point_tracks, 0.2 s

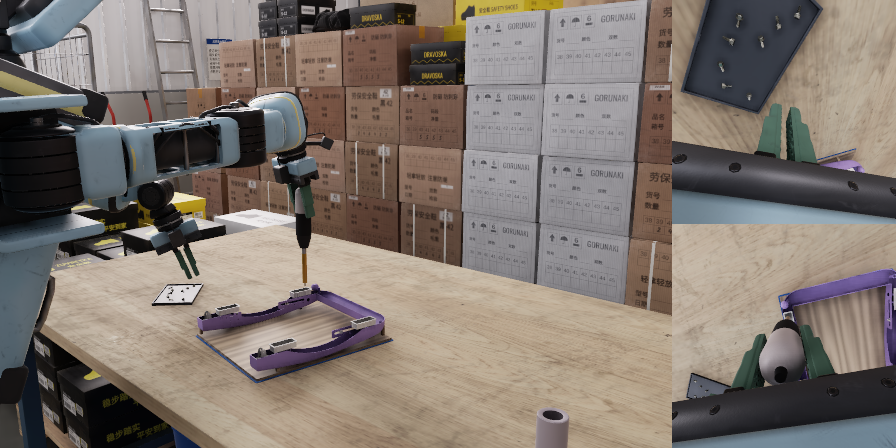R -71 -30 1427, 19 92 33, 57 17 -80, 35. L -349 117 1562, 36 91 20, 88 -40 25, 8. Base. Camera 514, -2 -98 -22
0: (291.5, 157.4, 1.387)
1: (296.6, 207.4, 1.449)
2: (309.9, 211.3, 1.404)
10: (170.6, 226.4, 1.538)
11: (196.3, 269.0, 1.566)
12: (185.7, 273.9, 1.559)
base: (0.000, 0.000, 0.000)

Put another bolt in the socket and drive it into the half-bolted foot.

0: (291.3, 156.7, 1.386)
1: (300.6, 207.9, 1.434)
2: (305.4, 209.3, 1.418)
10: (172.7, 225.9, 1.560)
11: (192.6, 270.5, 1.588)
12: (181.7, 274.5, 1.574)
